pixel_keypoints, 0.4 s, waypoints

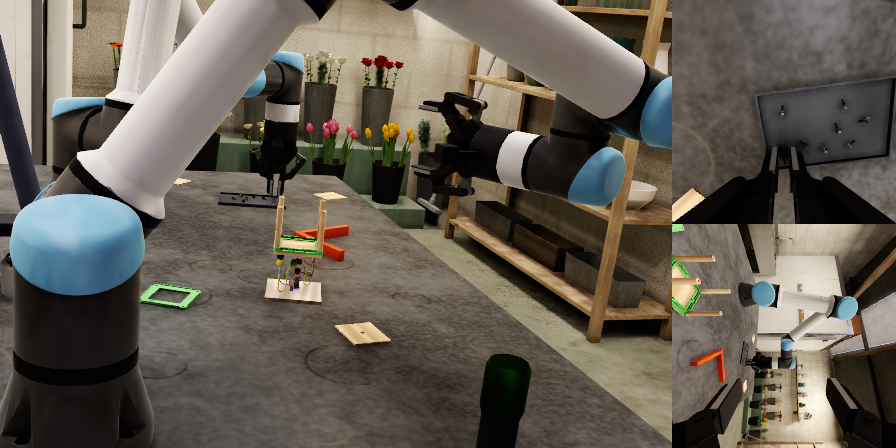R 131 -127 1188, -72 -25 64, 10 -96 -26, 85. L -137 -88 1816, -11 96 26, -99 -11 -3, 11. Camera 439, 10 -96 -26

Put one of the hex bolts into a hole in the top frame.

R655394500582423500591318500 L444367502431444502448446502
